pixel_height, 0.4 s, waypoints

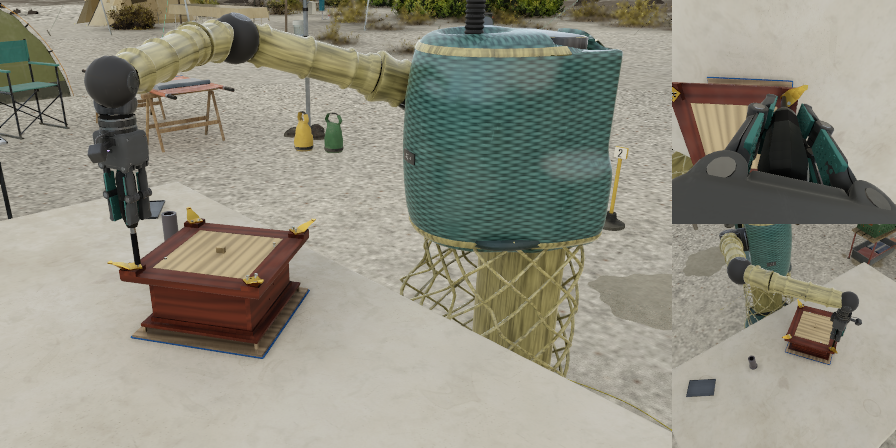R -382 394 1063, 0 100 -1, -87 0 50, 29. Base. Camera 661, 0 37 93, 100 1 0

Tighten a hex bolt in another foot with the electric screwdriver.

R129213260500500500471 B500500500
